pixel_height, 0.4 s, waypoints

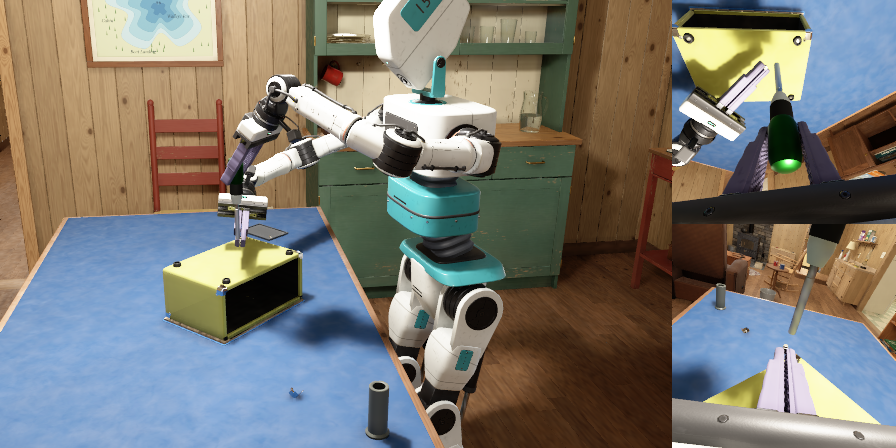R -233 604 1614, 7 33 -94, -99 -12 -11, 2. L -241 428 1580, -50 83 23, -43 0 -90, 38. Base. Camera 829, 0 33 95, 100 -1 0

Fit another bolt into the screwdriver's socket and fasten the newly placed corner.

R239251205493503486501 L232175402500501500463 B500500500
